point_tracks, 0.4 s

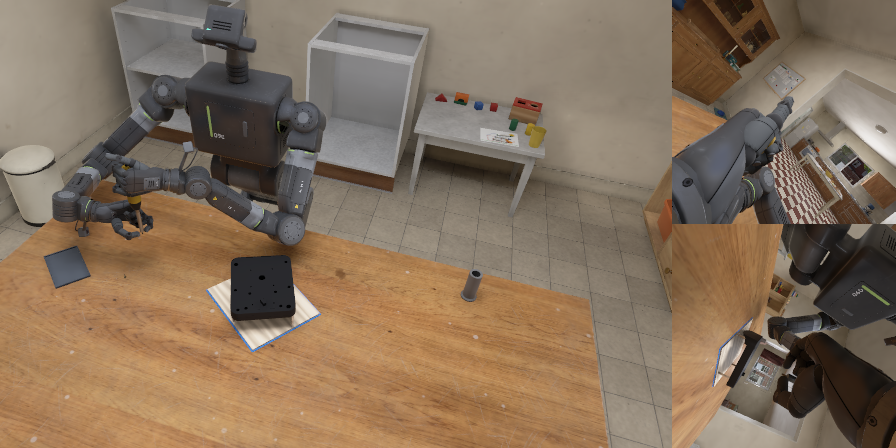R -532 27 1407, 75 59 -30, 63 -47 62, 5, tips 17 33 106, 18 61 108, 6 44 71, -10 40 63, -21 39 56. L -578 -155 1292, -90 -39 20, 36 -42 83, 0, tips 67 -94 79, 21 -34 67, 6 -30 60, -11 -26 55, -29 -43 71. Base. Camera 1126, 7 -76 -65
0: (116.7, 207.6, 1.444)
1: (139.4, 234.9, 1.399)
2: (147.1, 230.6, 1.415)
3: (0.017, 0.033, 0.106)
4: (0.018, 0.061, 0.108)
5: (0.006, 0.044, 0.071)
6: (-0.010, 0.040, 0.063)
7: (-0.021, 0.039, 0.056)
10: (147.4, 179.9, 1.269)
11: (111.5, 161.1, 1.301)
12: (105.7, 163.6, 1.284)
13: (0.067, -0.094, 0.079)
14: (0.021, -0.034, 0.067)
15: (0.006, -0.030, 0.060)
16: (-0.011, -0.026, 0.055)
17: (-0.029, -0.043, 0.071)
base: (0.000, 0.000, 0.000)

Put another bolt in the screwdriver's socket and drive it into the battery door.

0: (115.4, 208.0, 1.455)
1: (137.8, 235.8, 1.412)
2: (145.4, 231.4, 1.427)
3: (0.017, 0.033, 0.107)
5: (0.006, 0.044, 0.073)
6: (-0.010, 0.040, 0.066)
7: (-0.022, 0.039, 0.060)
10: (150.8, 175.7, 1.256)
11: (114.2, 157.9, 1.289)
12: (108.3, 160.6, 1.272)
13: (0.064, -0.096, 0.079)
14: (0.022, -0.035, 0.063)
15: (0.005, -0.033, 0.058)
16: (-0.011, -0.028, 0.051)
17: (-0.029, -0.043, 0.070)
